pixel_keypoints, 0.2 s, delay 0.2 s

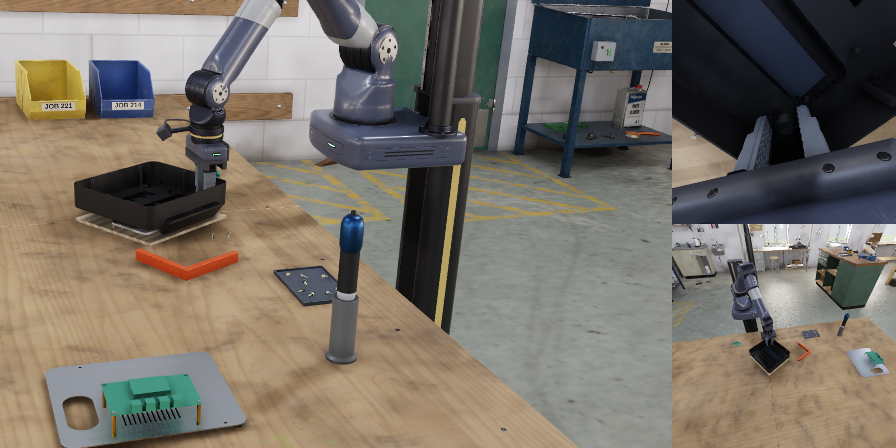R -270 -56 1947, -7 94 34, -49 -33 81, 31. Base. Camera 664, 8 -94 -33

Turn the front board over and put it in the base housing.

R371364498374454498365442498 B500500500
